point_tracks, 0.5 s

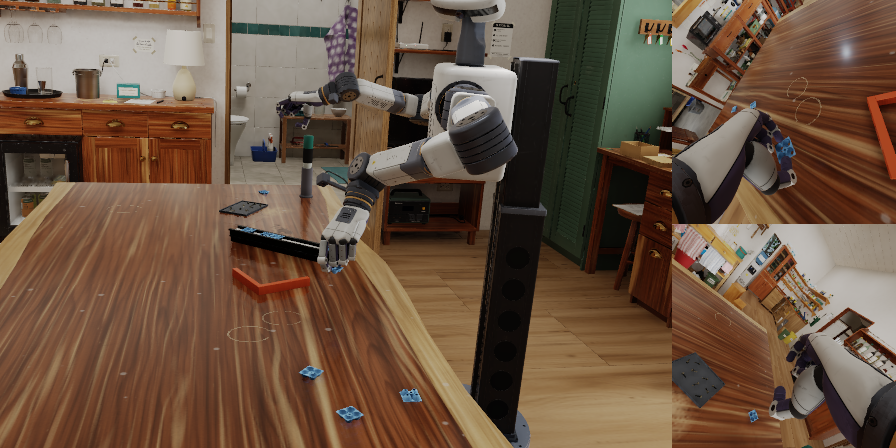R -152 -320 2185, -49 77 41, -86 -50 -10, 26, tips 16 19 106, 17 76 107, 6 44 74, -10 40 66, -21 39 60. L -4 98 1437, -6 96 27, 48 -21 85, 13, tips 17 -27 106, 18 -67 107, 6 -45 65, -10 -43 58, -22 -42 52. Base. Camera 574, 5 -96 -28
0: (304.8, 90.1, 2.135)
1: (293.3, 125.9, 2.187)
2: (280.7, 118.5, 2.182)
3: (0.016, 0.019, 0.106)
4: (0.017, 0.076, 0.107)
5: (0.006, 0.044, 0.074)
6: (-0.010, 0.040, 0.066)
7: (-0.021, 0.039, 0.060)
10: (336.5, 214.8, 1.404)
11: (337.0, 268.0, 1.451)
12: (329.3, 272.4, 1.422)
13: (0.017, -0.027, 0.106)
14: (0.018, -0.067, 0.107)
15: (0.006, -0.045, 0.065)
16: (-0.010, -0.043, 0.058)
17: (-0.022, -0.042, 0.052)
base: (0.000, 0.000, 0.000)

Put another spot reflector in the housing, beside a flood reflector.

0: (304.8, 90.2, 2.136)
1: (293.4, 126.0, 2.187)
2: (280.7, 118.5, 2.183)
5: (0.006, 0.044, 0.073)
6: (-0.010, 0.041, 0.066)
10: (311.6, 200.5, 1.510)
11: (311.4, 251.3, 1.551)
12: (306.8, 253.5, 1.534)
13: (0.017, -0.030, 0.105)
14: (0.018, -0.063, 0.106)
